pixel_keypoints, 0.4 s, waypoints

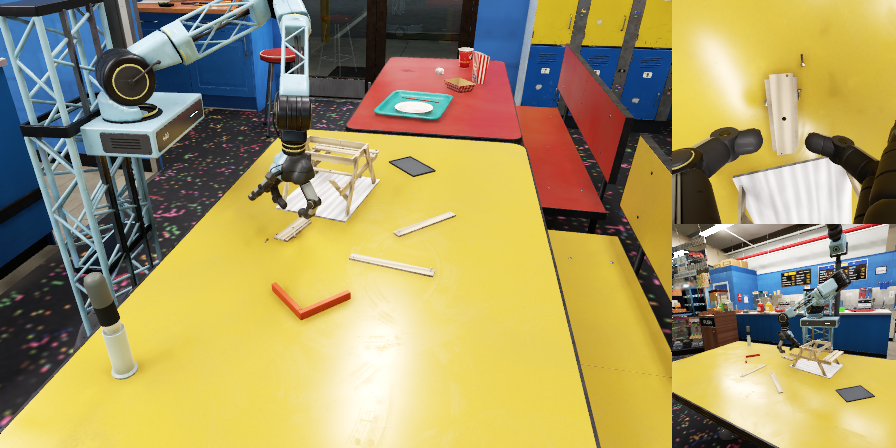R -118 -35 1411, -6 85 53, -79 -36 49, 45, tips 0 -35 158, 30 123 158, 0 33 160, -30 125 157. Base. Camera 729, -1 -87 -49

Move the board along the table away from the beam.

R457450525467512524446501523t500500500i500502499m500500500r500500500 B500500500
